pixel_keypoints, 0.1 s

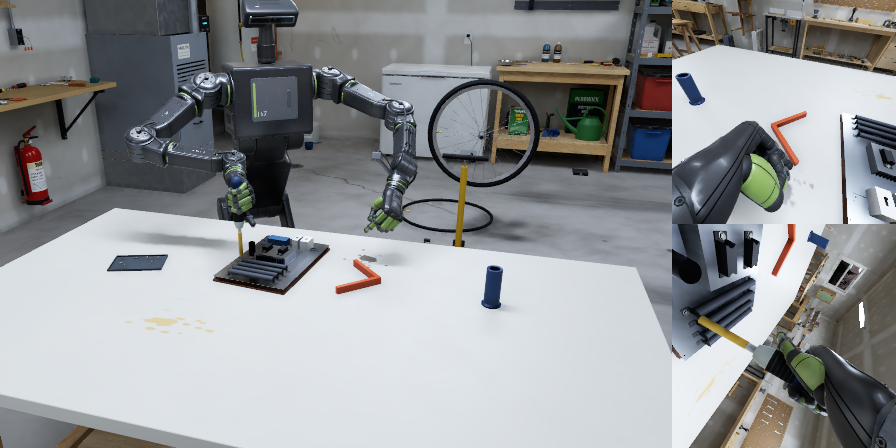R -289 -28 1546, -45 55 -70, 89 23 -40, 0, tips 65 97 77, 22 31 74, 5 28 63, -11 28 59, -27 38 70. L 91 15 1679, -63 75 20, -25 -44 86, 0, tips 21 -44 80, 17 -47 124, 6 -44 74, -10 -40 66, -22 -38 60. Base. Camera 1476, 0 -93 -36

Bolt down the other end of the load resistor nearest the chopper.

R415445500386478501394482499t499499502i499500496m500502496r500502497l500501498 L558459500t500500500i500500500m500500501r500500500l500500500 B500500500
